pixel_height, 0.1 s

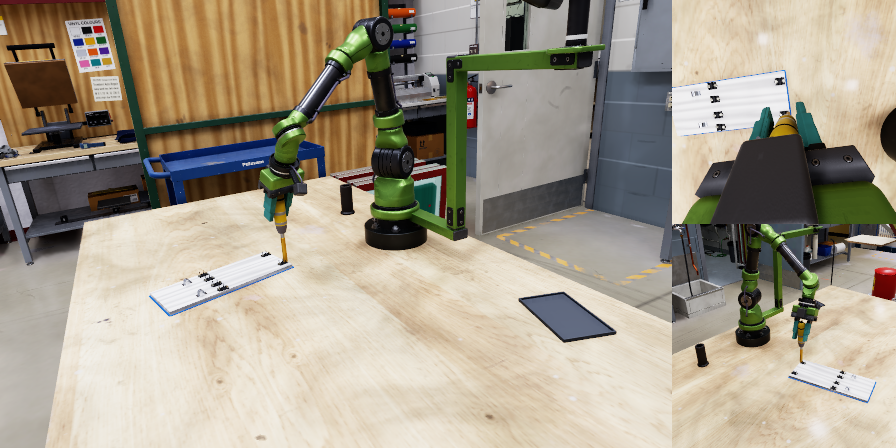R -173 334 1067, -28 90 33, 75 -1 66, 34. Camera 473, -3 33 94, 100 8 0

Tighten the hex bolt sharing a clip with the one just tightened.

R275212137500500500466
